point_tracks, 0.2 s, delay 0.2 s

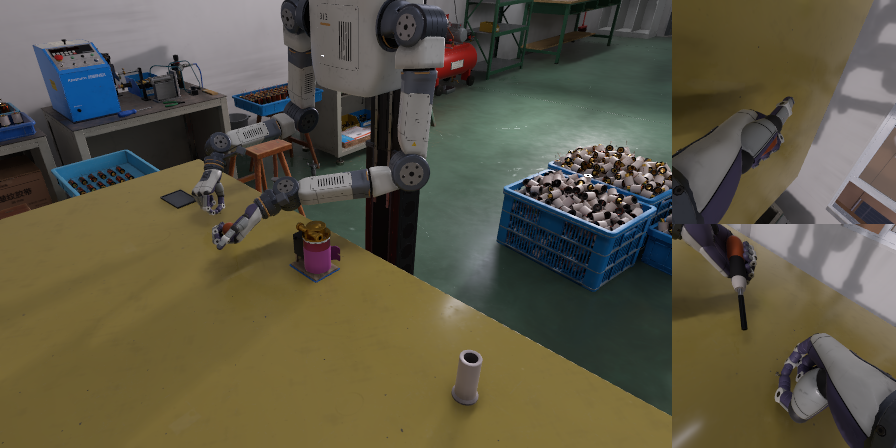R -362 -28 1431, 22 94 27, -44 34 -83, 0, tips 18 42 105, 19 55 107, 6 45 63, -10 43 56, -22 42 51. L -323 0 1163, -96 -13 -26, 13 -99 0, 0, tips 65 -95 80, 22 -50 83, 5 -48 82, -12 -44 79, -30 -52 78. Base. Camera 712, -2 -86 -50
0: (205.0, 175.8, 1.399)
1: (218.7, 212.6, 1.439)
2: (214.4, 214.8, 1.422)
3: (0.018, 0.042, 0.105)
4: (0.019, 0.055, 0.107)
5: (0.006, 0.045, 0.063)
6: (-0.010, 0.043, 0.056)
7: (-0.022, 0.042, 0.051)
10: (253.5, 229.2, 1.194)
11: (205.6, 219.2, 1.163)
12: (204.6, 227.2, 1.163)
13: (0.065, -0.095, 0.080)
14: (0.022, -0.050, 0.083)
15: (0.005, -0.048, 0.082)
16: (-0.012, -0.044, 0.079)
17: (-0.030, -0.052, 0.078)
base: (0.000, 0.000, 0.000)

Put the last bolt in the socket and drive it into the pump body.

0: (210.4, 177.8, 1.401)
1: (224.0, 215.6, 1.424)
2: (218.3, 217.3, 1.410)
3: (0.018, 0.047, 0.102)
4: (0.020, 0.051, 0.105)
7: (-0.021, 0.041, 0.052)
10: (253.5, 228.9, 1.194)
11: (205.6, 219.1, 1.163)
12: (204.5, 227.1, 1.163)
14: (0.022, -0.050, 0.080)
15: (0.005, -0.048, 0.079)
16: (-0.012, -0.045, 0.076)
